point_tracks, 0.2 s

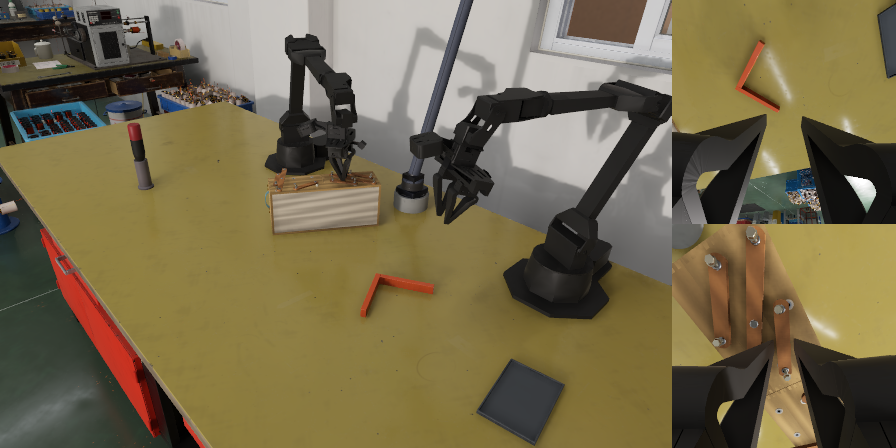R 17 -127 1248, 1 88 48, -24 47 -85, 17. L 199 -18 895, -29 86 43, 24 49 -83, 30. Camera 664, 1 -86 -50
0: (341.4, 129.1, 1.190)
1: (343.1, 171.3, 1.264)
2: (339.7, 176.8, 1.232)
10: (468.4, 153.7, 0.844)
11: (448.3, 219.7, 0.874)
12: (436.7, 206.8, 0.916)

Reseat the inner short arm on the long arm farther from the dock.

0: (341.1, 130.8, 1.192)
1: (342.7, 172.9, 1.266)
2: (339.3, 178.4, 1.234)
10: (468.4, 153.7, 0.844)
11: (448.2, 219.7, 0.874)
12: (436.7, 206.8, 0.916)
